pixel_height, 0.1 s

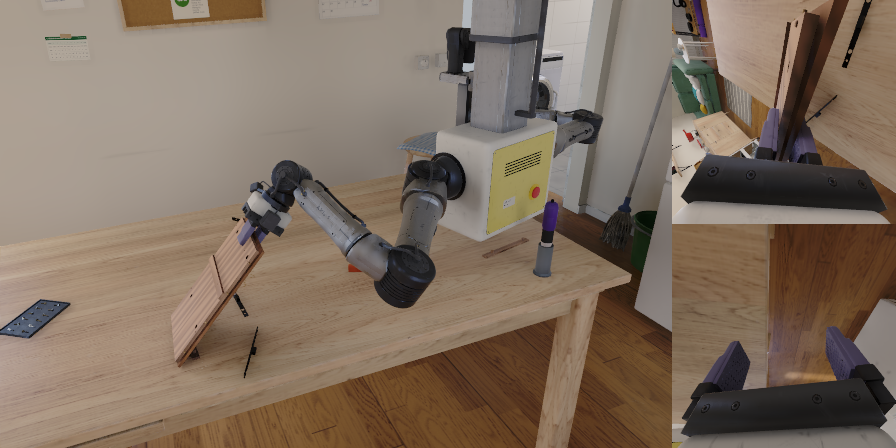R 542 650 1888, 0 100 -1, 80 0 60, 94. L -224 534 1049, -63 75 -22, 71 66 24, 15. Base. Camera 763, -2 43 90, 100 4 0

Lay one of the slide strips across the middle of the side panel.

R486156115500500500500 L262237237500508496485 B500500500
